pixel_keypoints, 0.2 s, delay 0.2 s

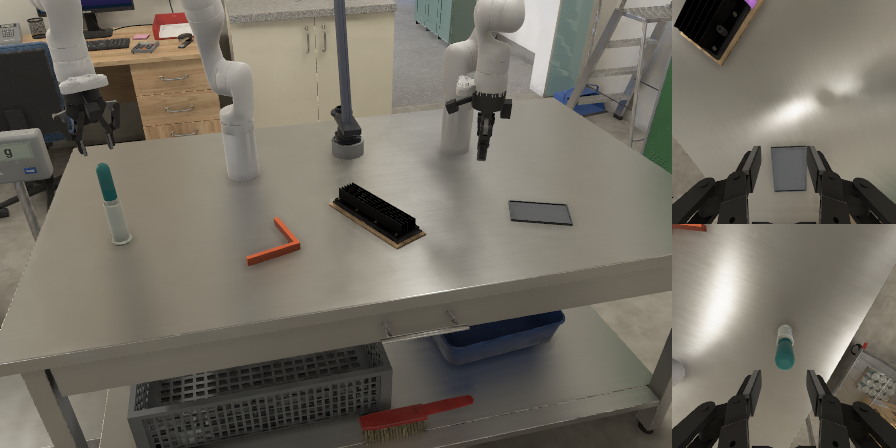R -530 -180 1254, 3 84 55, -83 33 -46, 50. L 355 -187 1378, 2 84 54, 22 -53 82, 50. Camera 778, -2 -84 -54

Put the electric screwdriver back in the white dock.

done
